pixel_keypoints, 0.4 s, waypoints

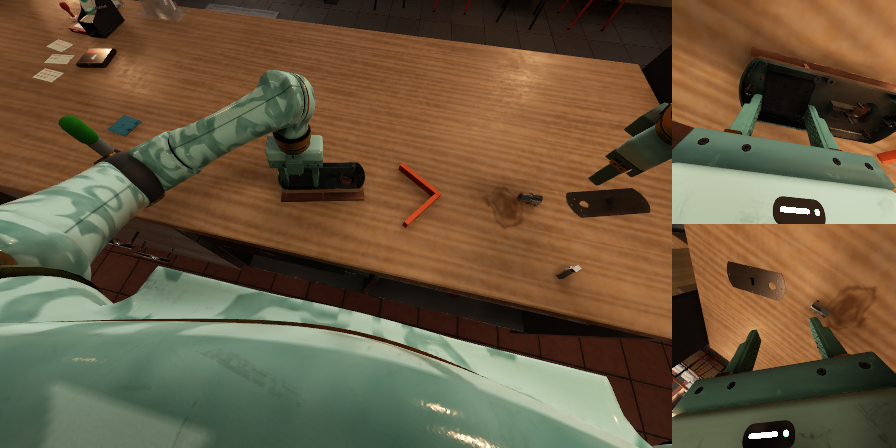R 515 -105 401, 41 19 89, -80 54 26, 69. L -85 -105 547, -2 45 89, 100 -1 3, 59. Base. Camera 507, 0 -41 -91

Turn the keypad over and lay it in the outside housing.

R849354502 L456381503479434503450436506 B500500500
